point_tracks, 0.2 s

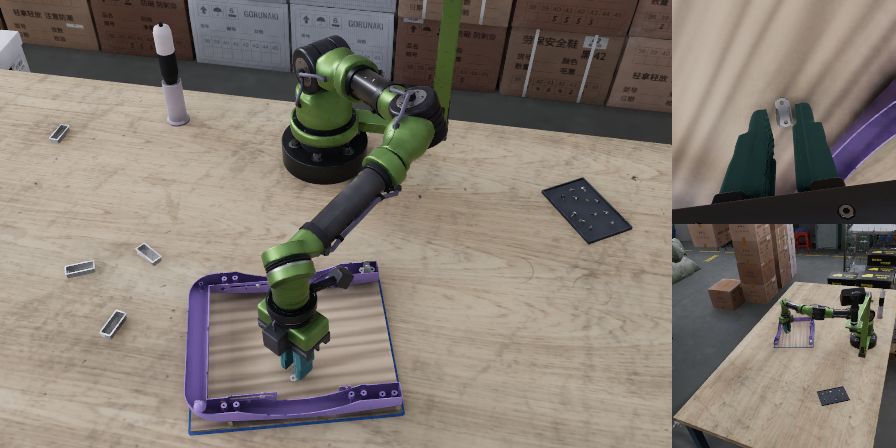R -59 207 1095, 1 71 70, 76 45 -47, 19. Camera 961, 0 -70 -71
0: (291.4, 311.6, 1.010)
1: (286.1, 355.1, 1.104)
2: (305.2, 369.2, 1.086)

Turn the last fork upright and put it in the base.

0: (291.7, 314.7, 1.015)
1: (286.3, 357.7, 1.109)
2: (305.3, 371.8, 1.091)
